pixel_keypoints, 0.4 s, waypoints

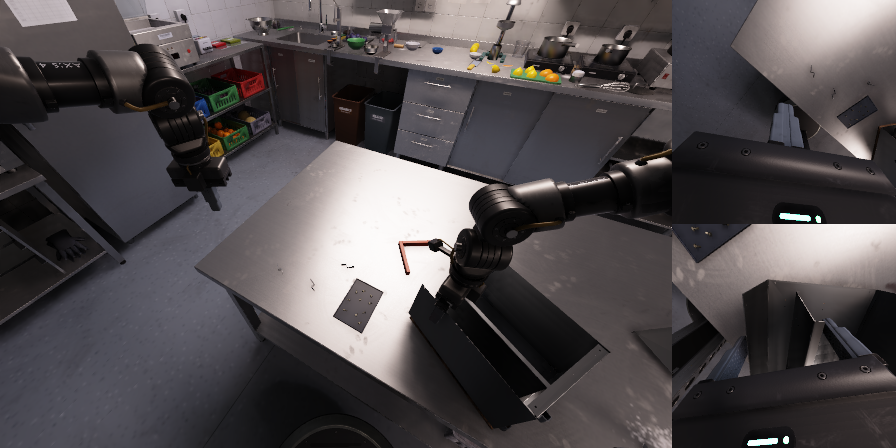R 267 188 618, 0 68 73, 70 -52 49, 102. L -292 -47 622, 0 69 73, 100 0 0, 0. Base. Camera 1493, 0 -68 -73

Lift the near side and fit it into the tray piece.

R632564465 L360407500 B500500500
